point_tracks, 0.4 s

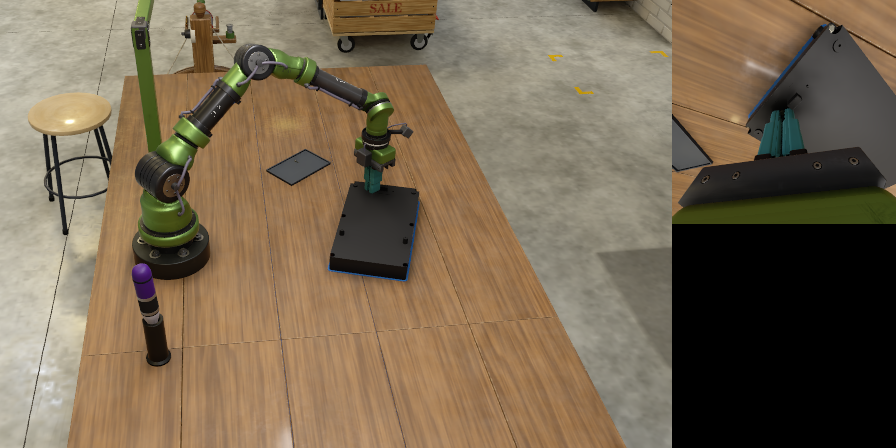R 90 -94 1911, -3 79 61, 65 48 -59, 6. Camera 1902, 3 -79 -61
0: (374.5, 143.1, 1.838)
1: (367.8, 182.4, 1.919)
2: (375.1, 187.1, 1.904)

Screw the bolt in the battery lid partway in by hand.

0: (373.4, 142.9, 1.843)
1: (369.1, 182.1, 1.923)
2: (371.6, 186.6, 1.908)
